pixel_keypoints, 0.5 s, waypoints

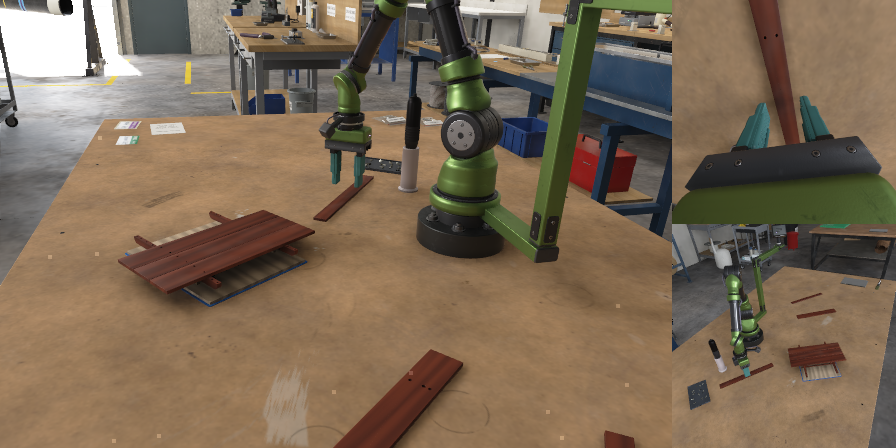R 26 -102 1285, -2 92 39, -93 -16 34, 44. Camera 459, 2 -92 -40

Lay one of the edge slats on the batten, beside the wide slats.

R511369504521448504498442503
